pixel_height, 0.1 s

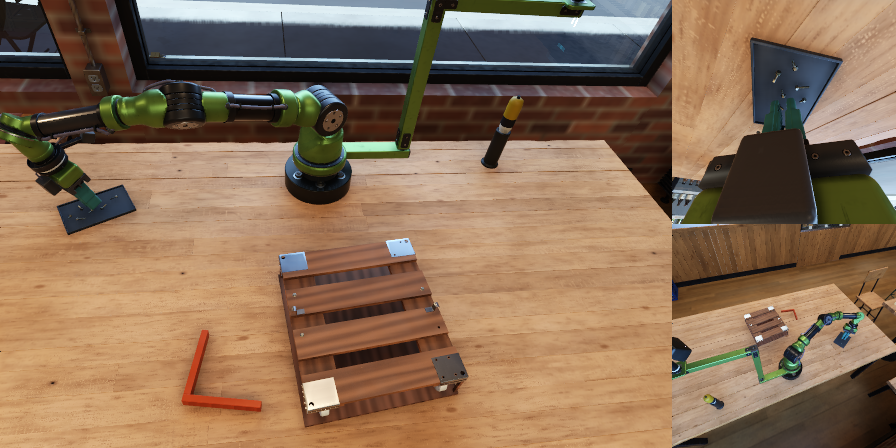R -493 747 701, 24 96 14, -82 12 56, 10. Camera 778, 6 74 67, 100 -8 0

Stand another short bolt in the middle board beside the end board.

R090201027500502500499
